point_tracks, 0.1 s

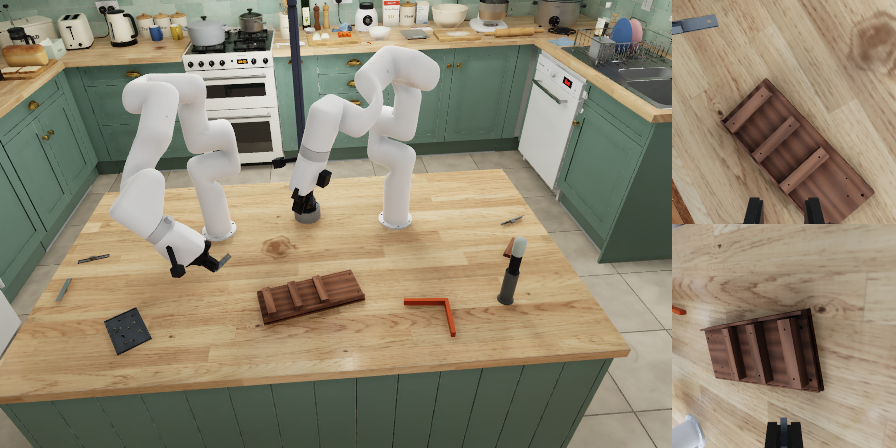R -342 105 1240, 66 56 50, -75 56 36, 3. L -94 -58 1248, -25 79 56, 44 -42 79, 22. Camera 1028, -3 -80 -60
0: (171.4, 237.8, 1.180)
1: (211.3, 259.6, 1.236)
2: (205.8, 264.1, 1.244)
10: (310.3, 163.9, 1.180)
11: (304.4, 198.7, 1.265)
12: (296.6, 204.8, 1.231)

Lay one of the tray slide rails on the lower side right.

0: (169.5, 229.8, 1.183)
1: (210.8, 250.9, 1.233)
2: (206.5, 255.2, 1.241)
10: (305.6, 169.9, 1.184)
11: (294.9, 203.1, 1.267)
12: (290.7, 210.5, 1.232)
